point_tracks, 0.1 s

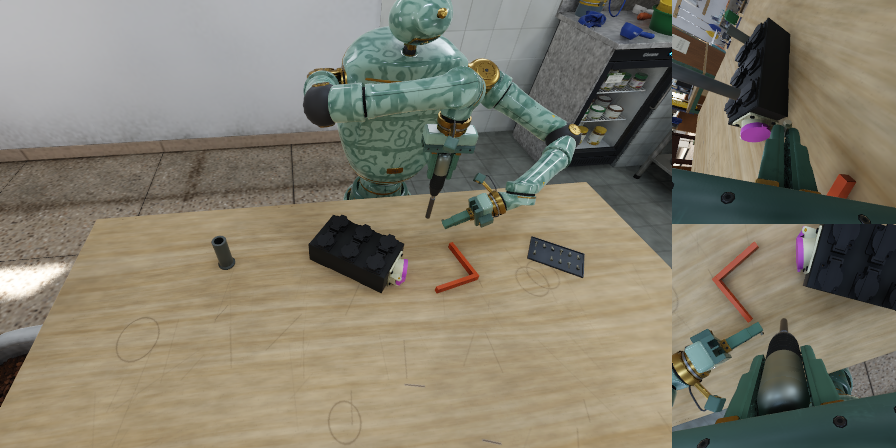R 253 -124 837, 0 70 72, -100 -4 3, 34. L 318 -1 977, -89 40 21, 35 32 88, 3. Base. Camera 797, 1 -69 -72
0: (450.4, 128.2, 0.751)
1: (449.7, 172.5, 0.836)
2: (427.2, 171.8, 0.838)
10: (487.7, 205.4, 0.952)
11: (446.5, 224.0, 0.987)
12: (446.0, 221.4, 0.967)
base: (0.000, 0.000, 0.000)

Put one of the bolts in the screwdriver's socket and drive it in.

0: (450.4, 127.8, 0.751)
1: (447.7, 172.1, 0.836)
2: (429.3, 171.5, 0.837)
10: (487.5, 208.0, 0.955)
11: (444.8, 222.7, 0.988)
12: (445.6, 221.7, 0.965)
